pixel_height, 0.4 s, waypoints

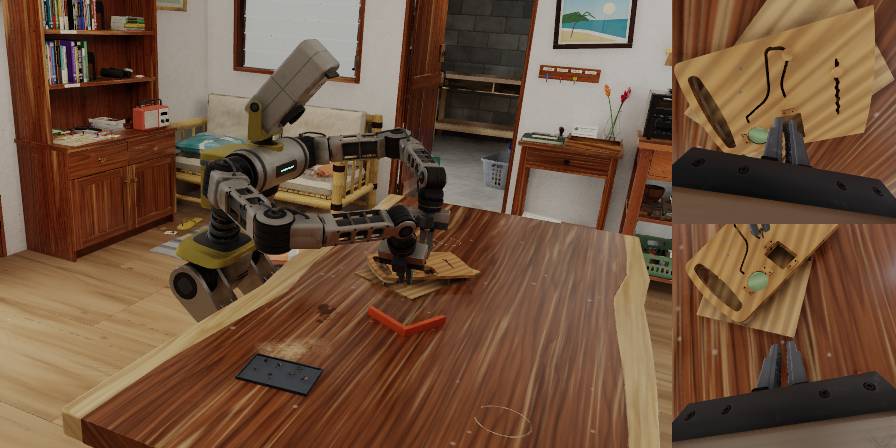R 212 600 1414, 19 86 48, 93 -1 -37, 10. L 285 592 1596, -1 100 -5, 97 0 -24, 6. Base. Camera 669, 2 31 95, 100 -6 0

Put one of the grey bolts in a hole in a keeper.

R365295074460513519501 L424250077500500500494 B500500500
